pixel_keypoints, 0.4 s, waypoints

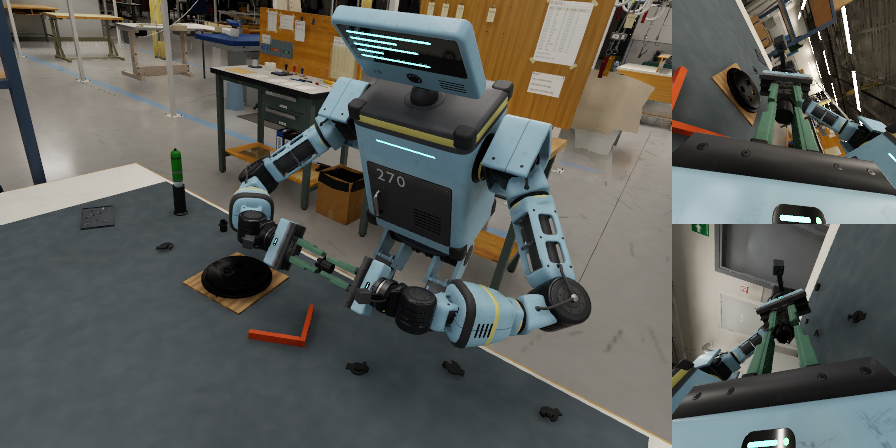R -43 82 933, 79 35 -50, -39 92 3, 29. L -12 96 913, -79 -33 51, 43 -90 9, 22. Base. Camera 1466, 10 -88 -47

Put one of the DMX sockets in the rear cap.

R445525496488540495479571496 L540598500496558499491571501 B500499500
